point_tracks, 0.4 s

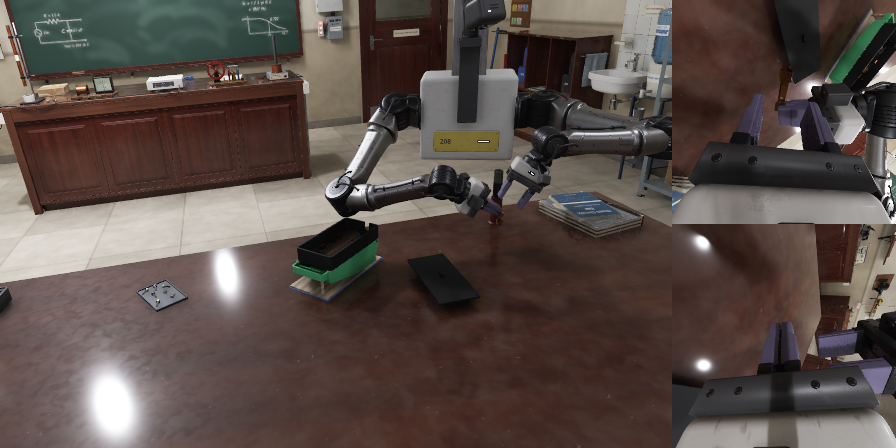R 451 -43 1442, 89 42 15, 44 -81 -38, 1. L 476 -69 1380, -44 82 37, -87 -49 4, 47. Base. Camera 779, -6 -91 -41
0: (458.0, 189.7, 1.423)
1: (492.2, 210.9, 1.446)
2: (496.4, 204.9, 1.438)
10: (536.6, 159.2, 1.336)
11: (499.5, 191.3, 1.382)
12: (521.4, 203.5, 1.379)
base: (0.000, 0.000, 0.000)

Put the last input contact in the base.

0: (457.7, 189.7, 1.424)
1: (492.0, 210.7, 1.446)
2: (496.0, 204.9, 1.439)
10: (536.2, 159.2, 1.337)
11: (499.1, 191.3, 1.382)
12: (521.0, 203.4, 1.380)
base: (-0.025, -0.013, -0.201)
